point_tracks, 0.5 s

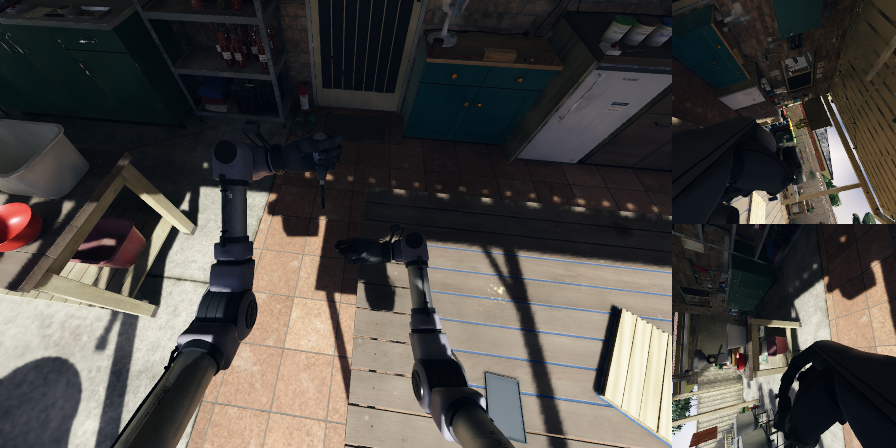R 0 87 709, -90 24 -37, -42 -22 88, 0, tips 16 41 108, 21 52 109, 5 44 66, -12 42 59, -27 39 53. L 14 -148 490, 79 31 -53, -61 56 -56, 0, tips 35 -63 103, 21 -37 69, 5 -36 68, -11 -33 63, -26 -33 57. Base. Head 0 60. Camera 1619, 0 -50 -87
0: (369.4, 241.4, 0.752)
1: (336.5, 253.6, 0.700)
2: (333.6, 251.4, 0.717)
3: (0.016, 0.041, 0.108)
4: (0.021, 0.052, 0.109)
5: (0.005, 0.044, 0.066)
6: (-0.012, 0.042, 0.059)
7: (-0.027, 0.039, 0.053)
10: (300.4, 142.4, 0.554)
11: (339.2, 152.3, 0.484)
12: (344.9, 148.4, 0.496)
13: (0.035, -0.063, 0.103)
14: (0.021, -0.037, 0.069)
15: (0.005, -0.036, 0.068)
16: (-0.011, -0.033, 0.063)
17: (-0.026, -0.033, 0.057)
base: (0.000, 0.000, 0.000)
head: (-0.001, 1.048)

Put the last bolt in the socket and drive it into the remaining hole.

0: (370.3, 241.1, 0.753)
1: (337.4, 253.4, 0.700)
2: (334.6, 251.1, 0.718)
3: (0.016, 0.044, 0.107)
4: (0.021, 0.049, 0.107)
7: (-0.028, 0.039, 0.053)
10: (301.2, 141.7, 0.553)
11: (340.2, 151.7, 0.484)
12: (345.9, 147.9, 0.495)
13: (0.034, -0.065, 0.102)
14: (0.018, -0.045, 0.056)
15: (0.010, -0.043, 0.058)
16: (-0.008, -0.045, 0.055)
17: (-0.025, -0.042, 0.049)
base: (0.019, -0.059, -0.085)
